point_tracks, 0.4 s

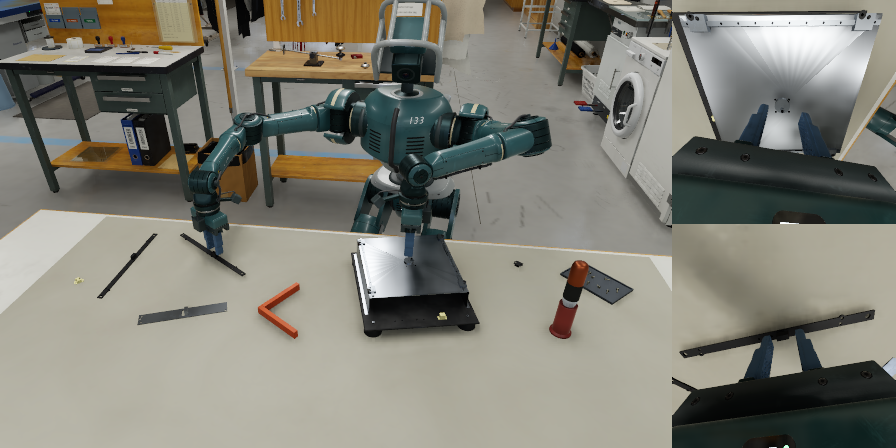R -346 66 1378, 2 85 53, 73 35 -58, 32. L 183 54 1211, 1 85 53, 16 -53 83, 44. Base. Camera 822, -2 -85 -53
0: (207.2, 210.1, 1.314)
1: (208.5, 242.8, 1.393)
2: (219.2, 249.8, 1.363)
10: (411.5, 202.9, 1.146)
11: (408.4, 237.5, 1.237)
12: (407.6, 251.8, 1.184)
base: (0.000, 0.000, 0.000)

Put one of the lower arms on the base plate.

0: (206.5, 214.9, 1.321)
1: (208.1, 247.3, 1.400)
2: (218.9, 254.2, 1.370)
10: (411.5, 203.0, 1.146)
11: (408.4, 237.5, 1.237)
12: (407.6, 251.9, 1.184)
